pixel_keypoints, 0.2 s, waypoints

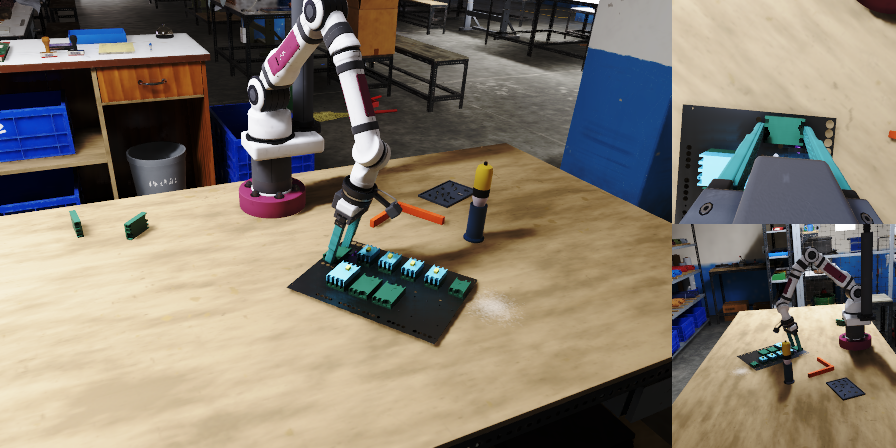R 6 56 1164, -25 78 57, 51 -39 76, 57. Camera 621, 2 -88 -47

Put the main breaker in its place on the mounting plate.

R517471501490553496513525505
